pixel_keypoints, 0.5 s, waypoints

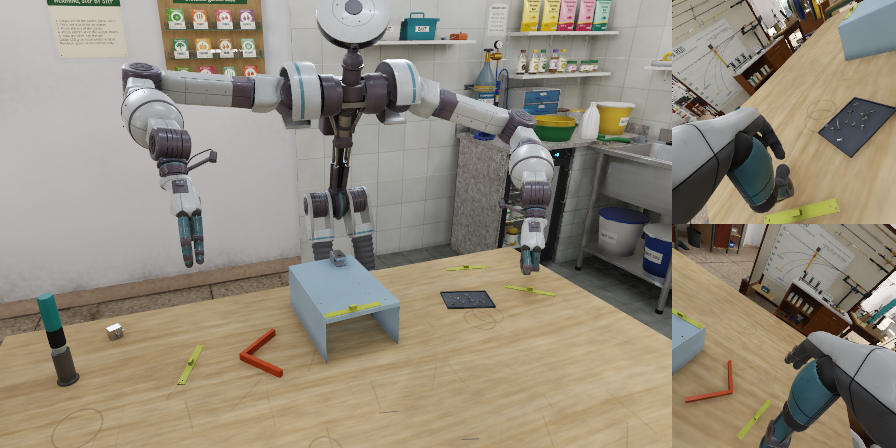R -340 52 1083, 2 93 37, 33 34 -88, 119, tips 21 -13 152, 30 130 154, 6 130 154. L 589 150 1410, 0 95 32, 22 -31 92, 1, tips 24 -42 133, 27 -74 135, 9 -54 92. Base. Camera 752, -1 -93 -37

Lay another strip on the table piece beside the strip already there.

R351460500356515500360548500i500500500m500500500 L706529529699578531700584526t500499499i500501500m500500500
